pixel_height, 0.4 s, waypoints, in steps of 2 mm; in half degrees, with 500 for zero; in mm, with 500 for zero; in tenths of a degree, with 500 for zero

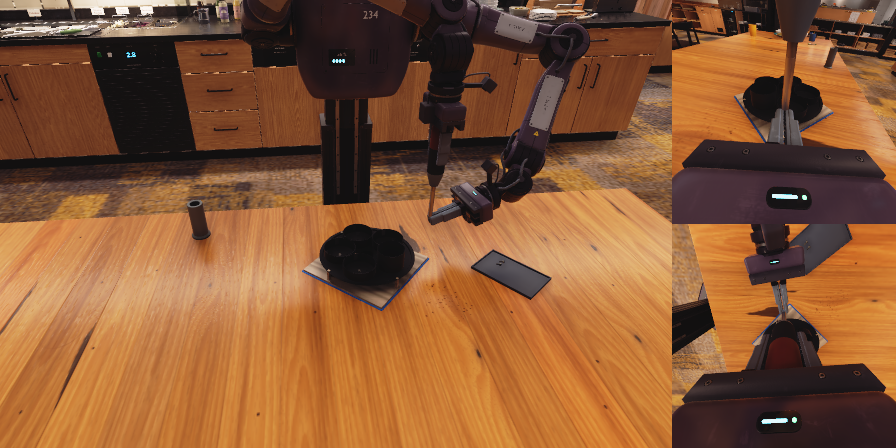R 211 396 857, 0 100 0, 20 0 -98, 37. L 222 559 860, -93 26 -26, -27 0 96, 2. Base. Camera 1420, -1 55 83, 100 1 0

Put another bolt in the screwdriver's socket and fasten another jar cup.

R437153513500500500490 L434217431500500499514 B500500500
